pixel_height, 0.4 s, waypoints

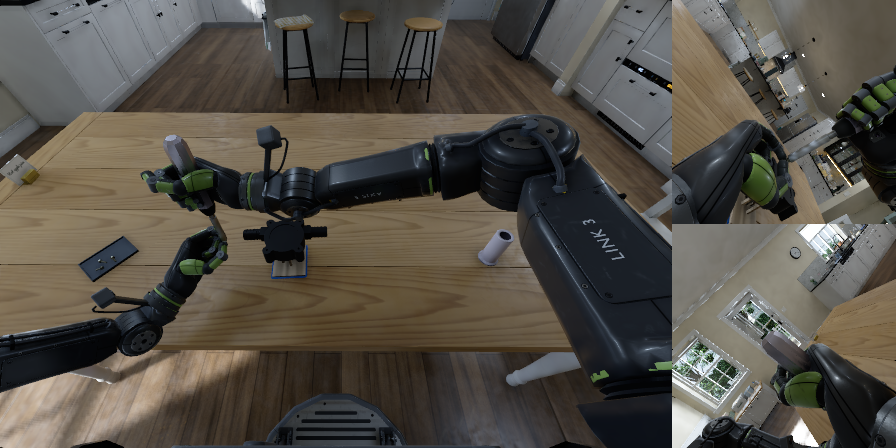R -273 276 280, -81 0 -59, -59 -5 81, 0, tips 34 65 102, 20 39 67, 6 38 67, -9 33 63, -22 32 59. L -212 440 323, 93 -20 31, 33 4 -94, 0, tips 17 -41 105, 19 -54 107, 7 -45 63, -10 -43 56, -22 -42 51. Base. Head 0 50. Camera 594, 0 77 64, 100 0 0

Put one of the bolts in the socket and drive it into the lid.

R147198315501501501500t499504497i501505491m500507488r499511492l500509488 L229239156500467500501t503484490i504517486m500500500r500500500l500500500 B500500500
